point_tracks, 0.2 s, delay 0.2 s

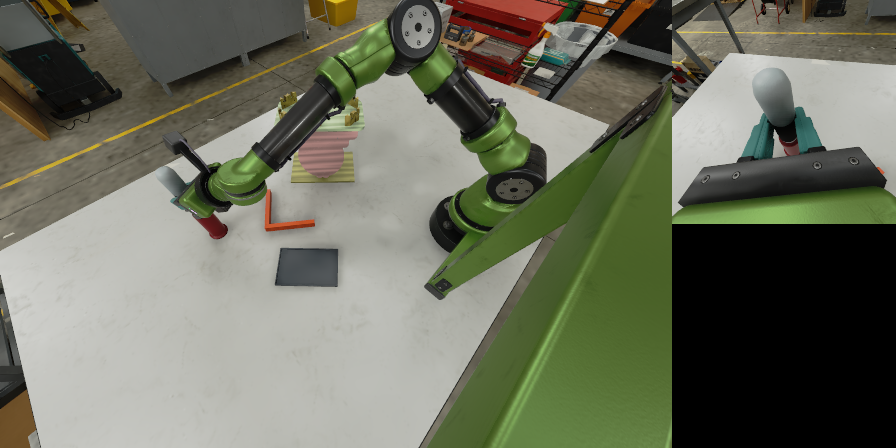R -313 -59 470, -80 2 60, 34 -81 48, 32. Camera 1291, 0 -51 -86
0: (212.3, 188.2, 0.398)
1: (177.3, 204.3, 0.458)
2: (193.7, 185.8, 0.483)

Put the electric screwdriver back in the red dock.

0: (212.3, 188.6, 0.398)
1: (173.0, 209.2, 0.452)
2: (197.0, 182.1, 0.488)
